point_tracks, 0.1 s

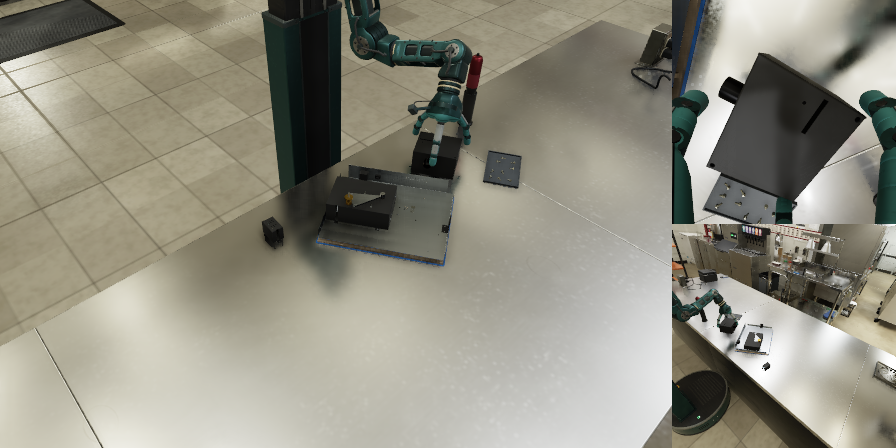R 288 -225 1470, -1 72 69, 32 -65 69, 148, tips 0 -84 153, 73 42 152, -73 42 152. Base. Camera 932, 0 -72 -69
0: (444.4, 105.1, 1.387)
1: (432.0, 159.8, 1.412)
2: (443.0, 126.9, 1.527)
3: (0.000, -0.084, 0.153)
4: (0.073, 0.042, 0.152)
5: (-0.073, 0.042, 0.152)
base: (0.000, 0.000, 0.000)

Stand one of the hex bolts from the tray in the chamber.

0: (444.5, 104.5, 1.385)
1: (432.1, 159.1, 1.411)
2: (443.0, 126.4, 1.526)
